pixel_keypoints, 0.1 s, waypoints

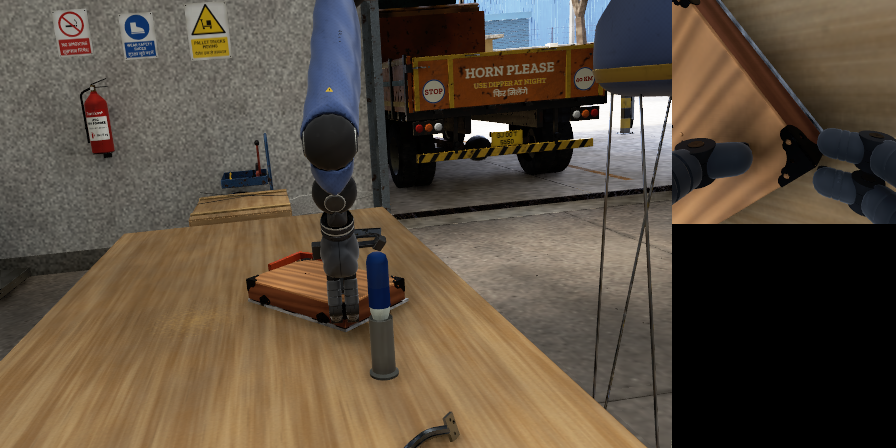R 16 154 1151, 7 80 60, 3 60 -80, 44, tips 0 -34 159, 15 33 161, -15 33 160. Base. Camera 1222, -8 -97 -23

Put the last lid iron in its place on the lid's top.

R503540498506595496508626501t500500500i500500500m500500500 B500500500
